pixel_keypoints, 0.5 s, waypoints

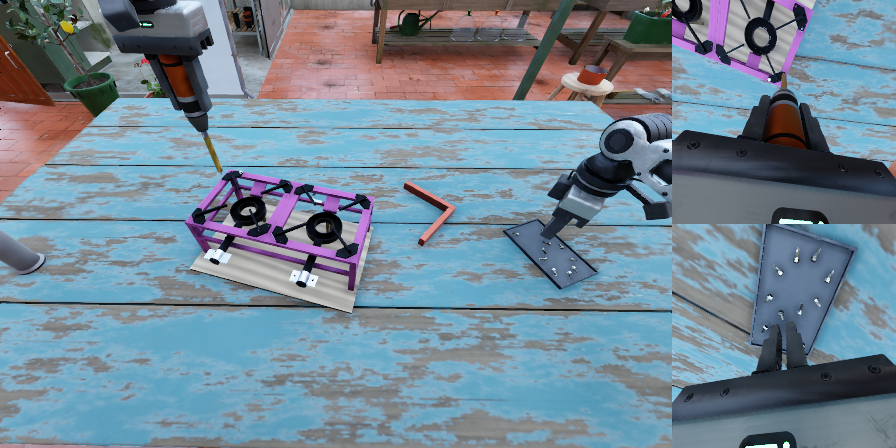R 429 13 545, 1 64 76, -68 56 -47, 7. L -228 -193 428, 1 64 77, -99 -8 7, 34. Base. Head 0 50. Camera 464, 0 -64 -77

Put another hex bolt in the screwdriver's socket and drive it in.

R754441500715501502709515497 L320187523346324516372325518 B500500500
